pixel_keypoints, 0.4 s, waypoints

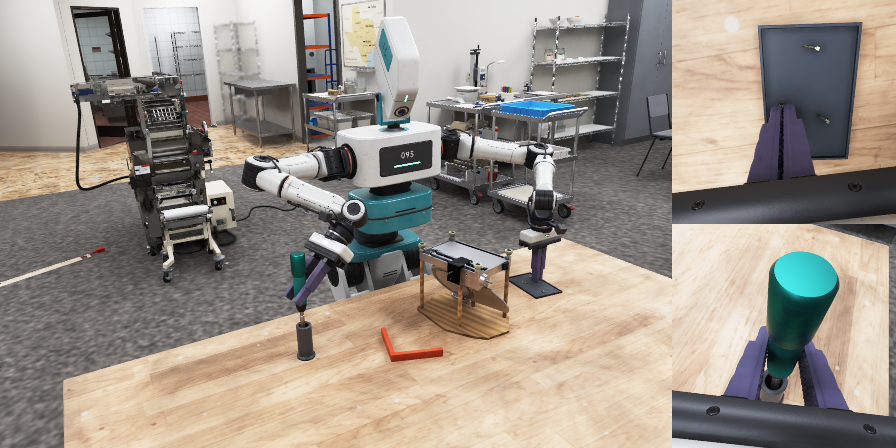R -100 178 1273, -58 79 -21, -61 -24 76, 31. L 635 171 1650, 5 94 34, -90 19 -40, 2. Base. Camera 768, -5 -94 -34

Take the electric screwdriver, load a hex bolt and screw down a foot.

R491507483466570488461566469 L701527500697580501700579499 B500500500
